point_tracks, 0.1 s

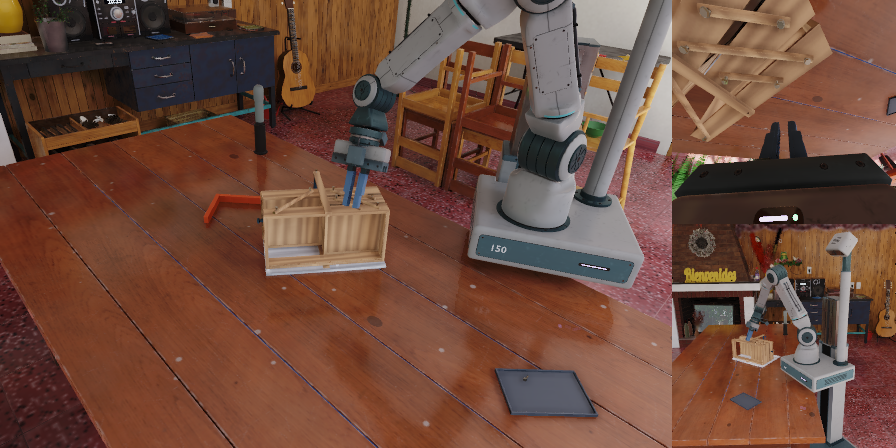R 33 -48 1010, -20 97 14, 91 24 -33, 11. Base. Camera 679, 4 -85 -52
0: (362.7, 143.8, 0.994)
1: (344.0, 198.7, 1.016)
2: (357.7, 202.0, 1.005)
base: (0.000, 0.000, 0.000)

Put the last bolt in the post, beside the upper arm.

0: (376.9, 160.5, 0.956)
1: (357.4, 216.4, 0.986)
2: (371.2, 220.3, 0.974)
